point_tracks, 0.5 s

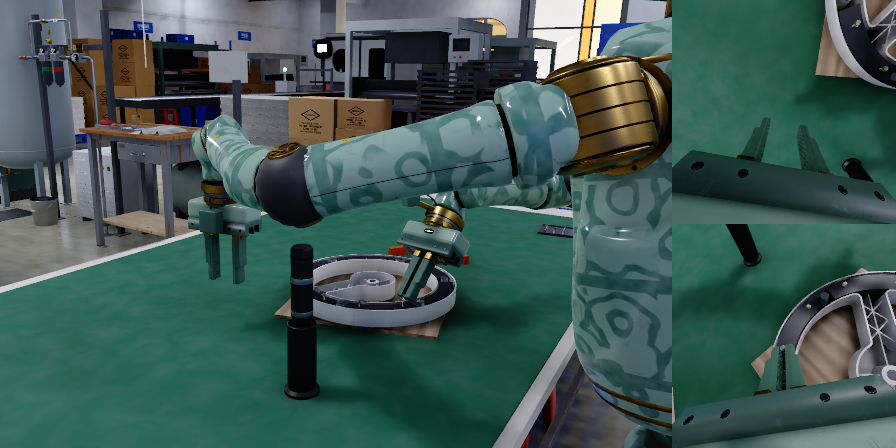R 122 115 989, -47 85 -24, -68 -17 71, 6. L -178 81 960, -1 97 24, 90 11 -43, 38. Base. Camera 417, 1 -97 -25
0: (437.8, 230.3, 1.018)
1: (413.4, 293.4, 0.980)
2: (401.5, 289.4, 0.999)
10: (223.1, 200.2, 0.931)
11: (240.2, 275.2, 0.947)
12: (211.3, 269.8, 0.972)
base: (0.000, 0.000, 0.000)

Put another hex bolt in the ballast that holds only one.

0: (437.6, 230.1, 1.019)
1: (416.7, 294.2, 0.975)
2: (397.9, 288.0, 1.004)
10: (223.1, 200.2, 0.931)
11: (240.3, 275.1, 0.947)
12: (211.3, 269.8, 0.972)
